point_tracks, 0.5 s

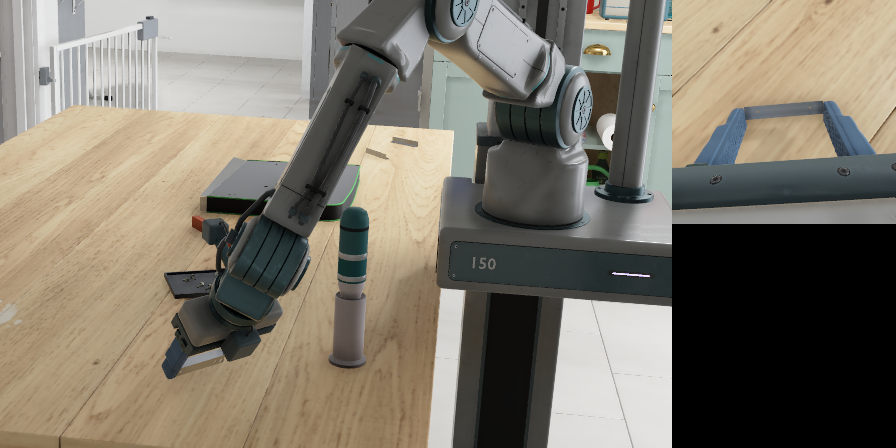R -159 158 1323, -40 56 73, 79 -19 58, 71. Base. Camera 581, 4 -96 -29
0: (234.4, 305.6, 1.236)
1: (166.4, 367.1, 1.297)
2: (232.7, 347.1, 1.350)
base: (0.000, 0.000, 0.000)

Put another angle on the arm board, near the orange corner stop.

0: (252.1, 349.1, 1.230)
1: (174.0, 379.3, 1.300)
2: (232.1, 364.1, 1.348)
